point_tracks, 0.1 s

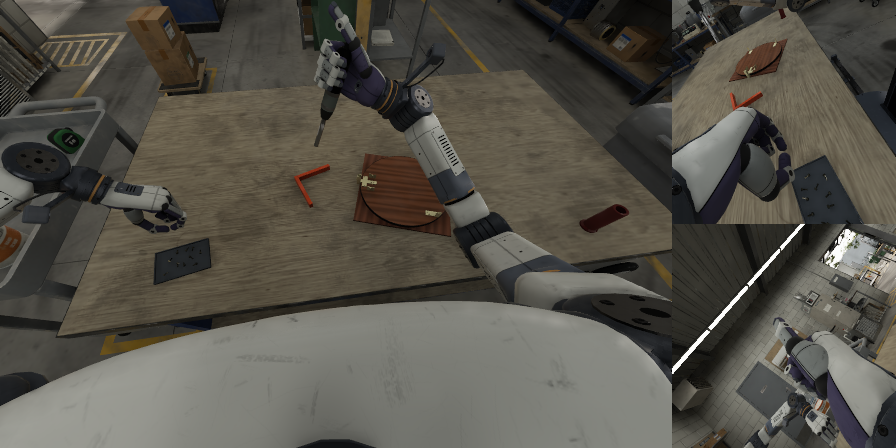R -28 -268 368, -69 36 -63, -56 -81 16, 0, tips 66 95 79, 21 39 72, 5 34 66, -11 33 65, -29 43 72. L -388 15 536, 9 66 74, -94 30 -15, 0, tips 18 -37 106, 19 -56 108, 6 -44 74, -10 -40 66, -21 -40 60. Base. Camera 612, 0 -50 -87
0: (363.1, 65.3, 0.444)
1: (321.4, 63.6, 0.367)
2: (314.6, 55.2, 0.370)
3: (0.066, 0.095, 0.079)
4: (0.021, 0.039, 0.072)
5: (0.005, 0.034, 0.066)
6: (-0.011, 0.033, 0.065)
7: (-0.029, 0.043, 0.072)
10: (134.2, 190.3, 0.447)
11: (167.7, 230.5, 0.535)
12: (176.5, 228.0, 0.538)
13: (0.018, -0.037, 0.106)
14: (0.019, -0.056, 0.108)
15: (0.006, -0.044, 0.074)
16: (-0.010, -0.040, 0.066)
17: (-0.021, -0.040, 0.060)
base: (0.000, 0.000, 0.000)

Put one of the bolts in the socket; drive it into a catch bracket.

0: (364.4, 64.8, 0.443)
1: (322.7, 63.3, 0.367)
2: (316.0, 54.8, 0.370)
3: (0.064, 0.096, 0.080)
4: (0.022, 0.040, 0.067)
5: (0.005, 0.037, 0.061)
6: (-0.012, 0.035, 0.061)
7: (-0.029, 0.043, 0.070)
10: (134.9, 190.0, 0.447)
11: (168.1, 230.3, 0.534)
12: (177.0, 227.8, 0.537)
13: (0.017, -0.037, 0.106)
14: (0.018, -0.056, 0.107)
base: (0.000, 0.011, 0.013)
